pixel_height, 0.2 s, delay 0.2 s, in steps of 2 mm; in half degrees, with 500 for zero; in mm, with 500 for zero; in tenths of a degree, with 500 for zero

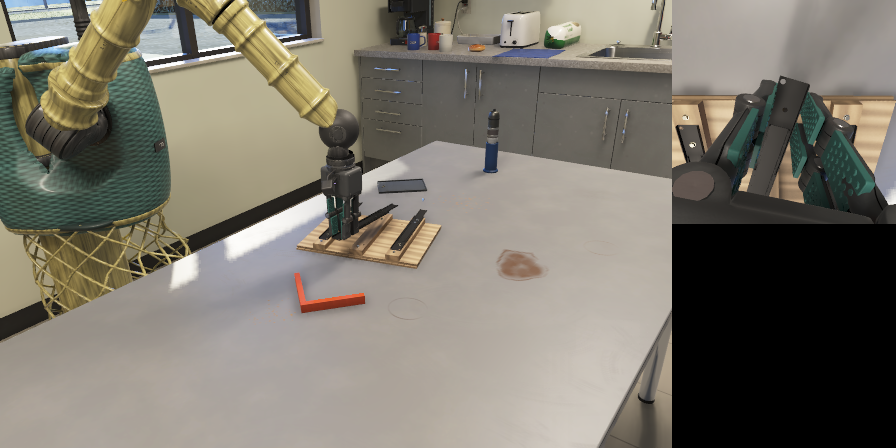R -14 530 1124, -1 100 0, -76 -1 65, 24. Base. Camera 1374, -3 42 91, 100 6 0

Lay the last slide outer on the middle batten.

R360222416500473500476 B500500500
